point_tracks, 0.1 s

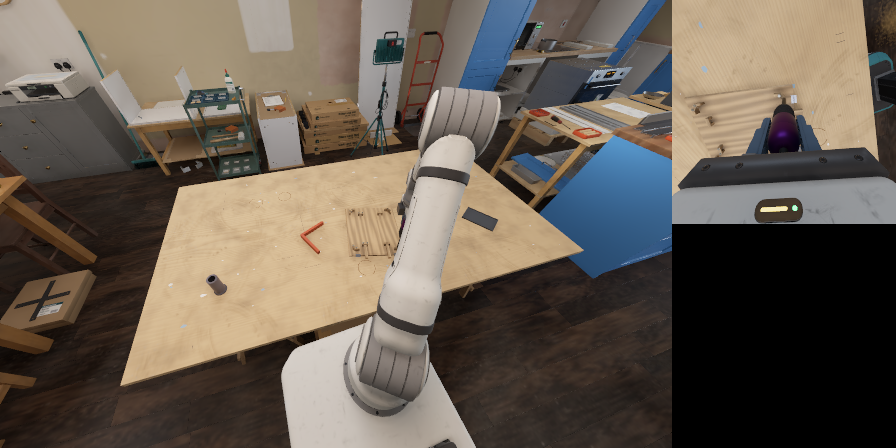R 271 8 877, 2 66 75, 0 75 -66, 35. Base. Head -19 48. Camera 824, 0 -67 -74
0: (411.1, 202.7, 0.788)
1: (402.7, 220.0, 0.896)
2: (405.5, 230.6, 0.859)
base: (0.000, 0.000, 0.000)
head: (-0.324, 0.836)

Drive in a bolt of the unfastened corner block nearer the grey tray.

0: (410.9, 203.1, 0.790)
1: (403.4, 223.6, 0.886)
2: (404.5, 227.5, 0.872)
base: (0.000, 0.000, 0.001)
head: (-0.321, 0.836)
